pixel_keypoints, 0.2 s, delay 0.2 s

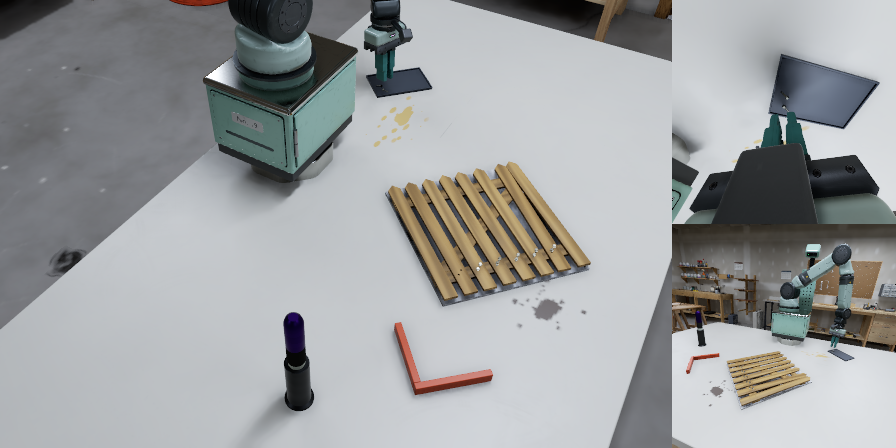R 121 -373 1611, 4 76 64, 77 -44 47, 11. Camera 958, 0 -69 -72

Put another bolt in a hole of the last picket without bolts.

R544212510540283509549276509
